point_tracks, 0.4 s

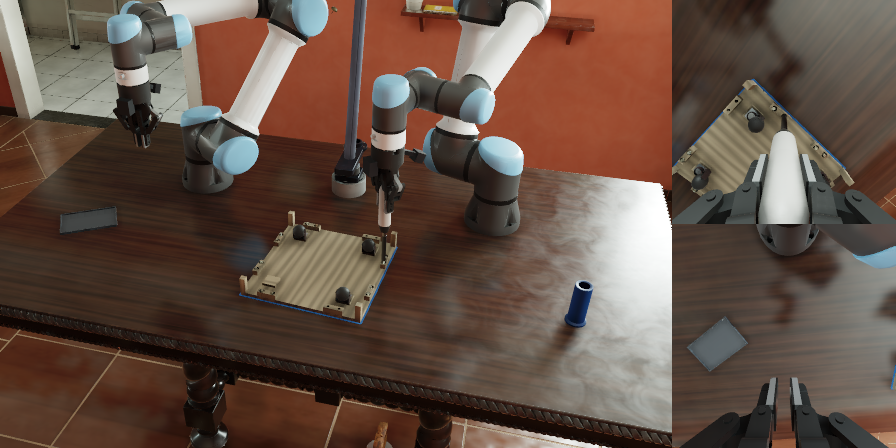R -483 -216 1741, -1 83 56, 94 20 -27, 11. L 115 -56 1633, 0 83 56, 43 51 -75, 29. Camera 1075, 1 -83 -56
0: (133.4, 90.9, 1.674)
1: (135.3, 135.0, 1.746)
2: (146.2, 137.0, 1.737)
10: (386.4, 153.7, 1.566)
11: (389.3, 204.3, 1.615)
12: (379.2, 194.1, 1.652)

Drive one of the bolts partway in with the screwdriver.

10: (388.4, 153.2, 1.567)
11: (387.1, 200.9, 1.627)
12: (383.0, 196.8, 1.641)
